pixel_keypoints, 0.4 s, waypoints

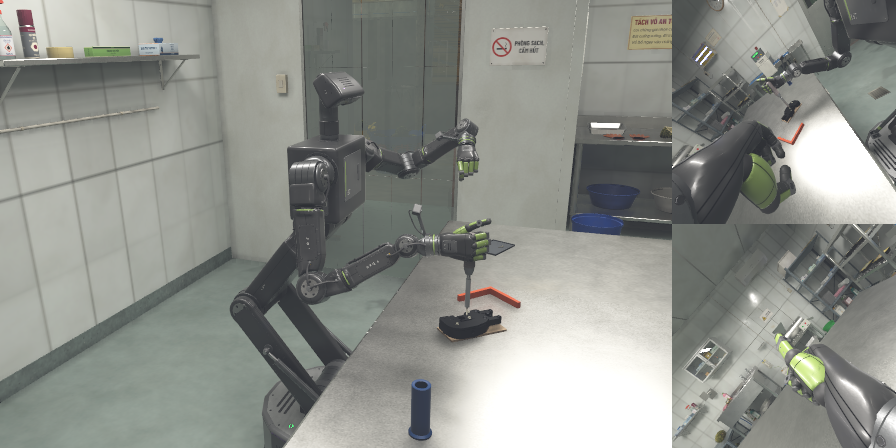R 415 27 1512, 92 -19 36, 39 17 -91, 0, tips 65 95 80, 22 40 72, 5 39 72, -11 37 70, -28 42 72. L 448 -148 2001, -2 100 9, 19 -9 98, 4, tips 18 -33 106, 18 -61 108, 7 -44 74, -10 -41 66, -21 -39 60. Base. Camera 749, -2 -95 -30

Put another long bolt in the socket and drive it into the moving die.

R613528500648514500653516500t498501500i500501497m500501496r500501496l500500498 L625386500624437497624437503t500499500i501500500m500500500r500500500l500500500 B500500500
